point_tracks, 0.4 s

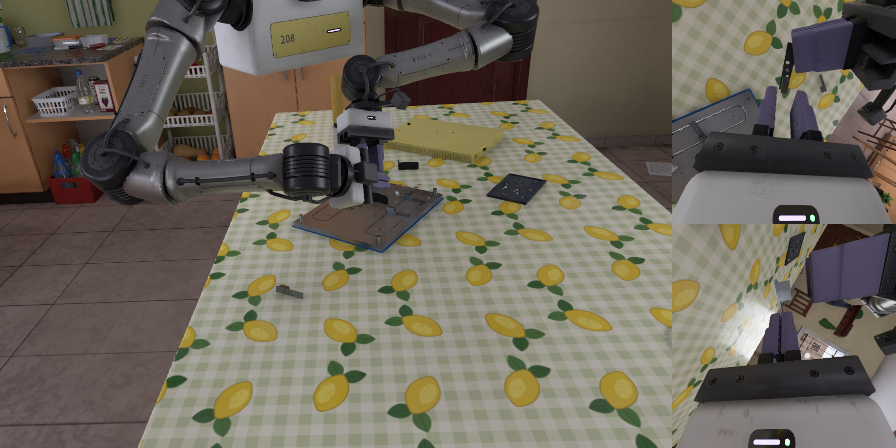R 73 -71 954, 69 6 73, -8 -98 16, 1. L 61 -106 1009, 8 98 -16, -89 0 -45, 21. Base. Camera 571, -6 -88 -47
0: (329.5, 174.0, 0.867)
1: (377.2, 188.4, 0.953)
2: (376.1, 176.8, 0.956)
10: (362.0, 105.1, 1.027)
11: (358.2, 165.8, 0.999)
12: (377.1, 166.8, 1.018)
base: (0.000, 0.000, 0.000)

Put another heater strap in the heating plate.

0: (329.5, 174.0, 0.867)
1: (377.2, 188.1, 0.953)
2: (376.1, 177.0, 0.956)
10: (363.3, 115.0, 1.022)
11: (359.5, 176.3, 0.994)
12: (378.4, 177.1, 1.012)
